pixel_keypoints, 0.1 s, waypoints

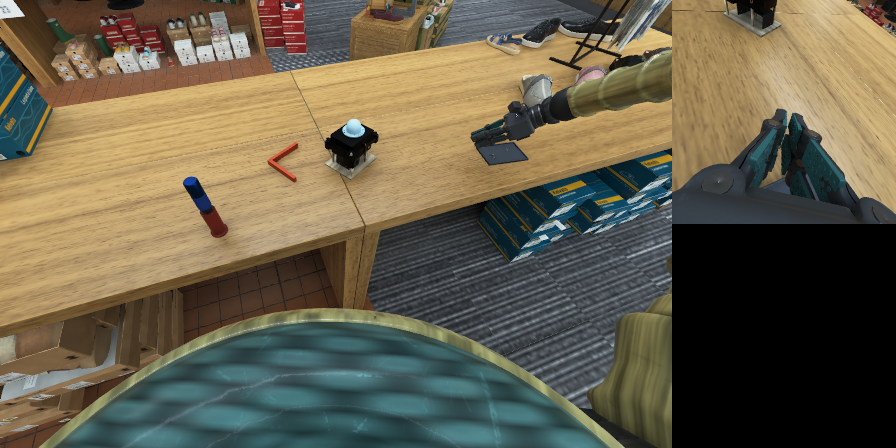R 469 -278 912, -67 19 71, 36 -76 54, 6. Base. Camera 655, 0 -59 -81

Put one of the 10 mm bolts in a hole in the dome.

R666329488628369485627364480
